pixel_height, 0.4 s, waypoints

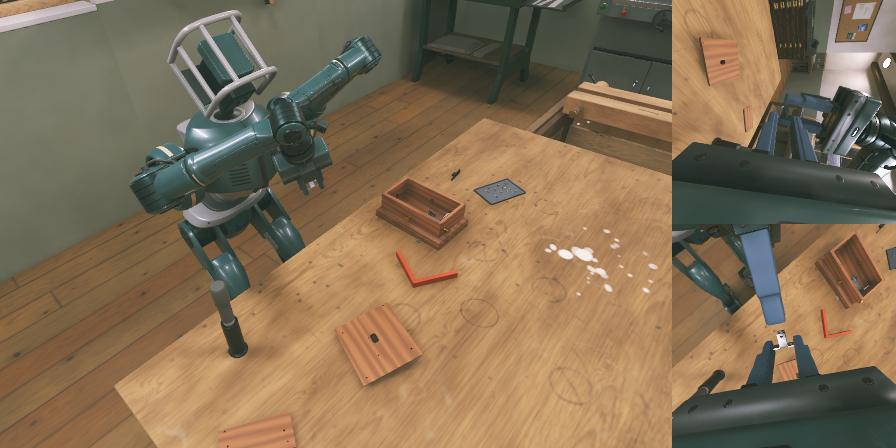R -78 558 794, 13 93 35, 93 -23 28, 27. L -93 551 841, 32 31 -90, -10 -93 -35, 19. Base. Camera 905, -3 65 76, 100 5 0

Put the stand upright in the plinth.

R312185348500500500473 L310182344500500498500 B500500500
